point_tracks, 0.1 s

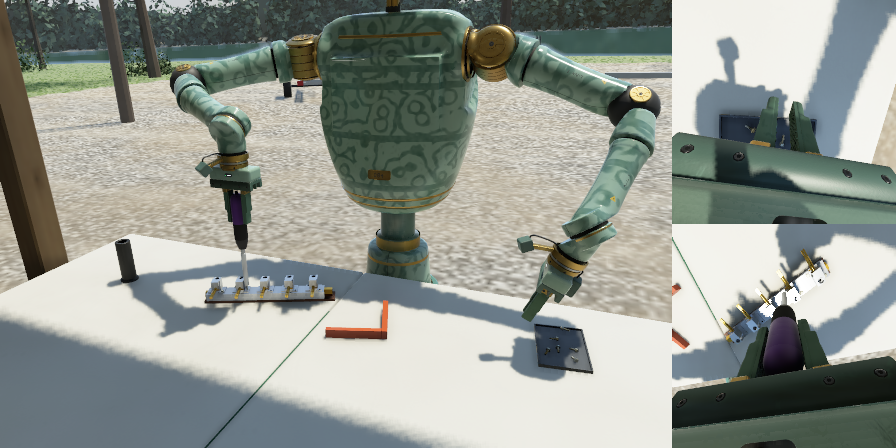R -224 -15 1192, 3 94 34, -90 -12 42, 32. L 393 178 1041, -34 81 49, 42 -34 84, 15. Base. Camera 618, -4 -93 -35
0: (233.2, 165.9, 1.152)
1: (247.8, 217.6, 1.181)
2: (229.3, 215.1, 1.203)
10: (561.2, 265.3, 0.982)
11: (529.5, 306.5, 1.056)
12: (527.8, 314.7, 1.026)
base: (0.000, 0.000, 0.000)

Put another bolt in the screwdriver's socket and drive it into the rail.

0: (233.2, 165.4, 1.151)
1: (242.0, 216.4, 1.188)
2: (234.9, 215.4, 1.196)
10: (577.8, 272.4, 0.986)
11: (548.0, 314.7, 1.057)
12: (546.8, 323.1, 1.028)
